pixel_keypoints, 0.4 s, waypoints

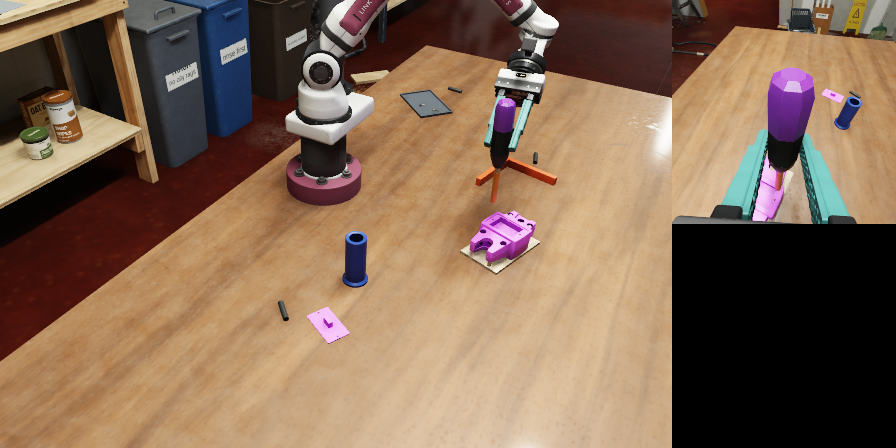R 293 -146 1071, -36 90 -25, -89 -25 38, 32. Camera 1528, 0 -79 -61

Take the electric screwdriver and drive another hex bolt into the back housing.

R688294540690376538678374522
